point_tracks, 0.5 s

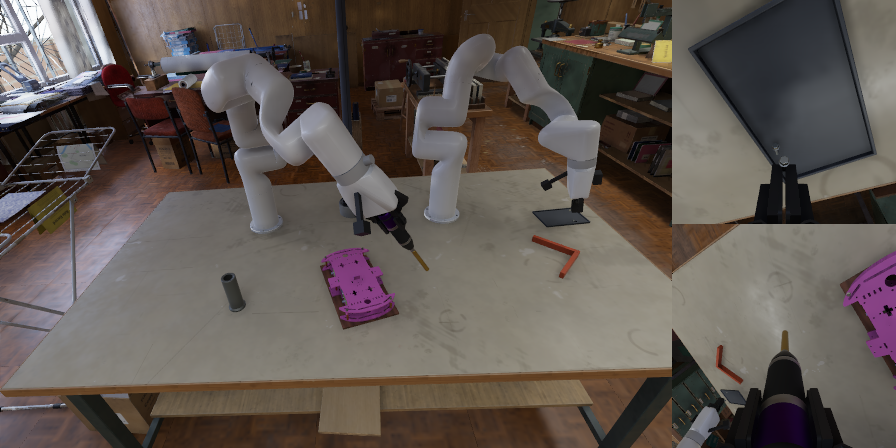R 122 -7 774, 58 64 51, -77 22 60, 31. L 807 -63 1167, 26 83 49, 37 -56 75, 2. Camera 724, -8 -83 -55
0: (361.0, 182.0, 0.713)
1: (400.2, 217.2, 0.759)
2: (380.2, 222.3, 0.789)
10: (579.5, 171.7, 1.108)
11: (575.8, 202.4, 1.175)
12: (576.8, 205.8, 1.159)

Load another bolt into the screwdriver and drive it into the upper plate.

0: (361.0, 181.6, 0.712)
1: (394.1, 218.3, 0.768)
2: (386.3, 220.3, 0.780)
10: (566.5, 181.8, 1.039)
11: (557.2, 210.9, 1.122)
12: (558.4, 214.9, 1.107)
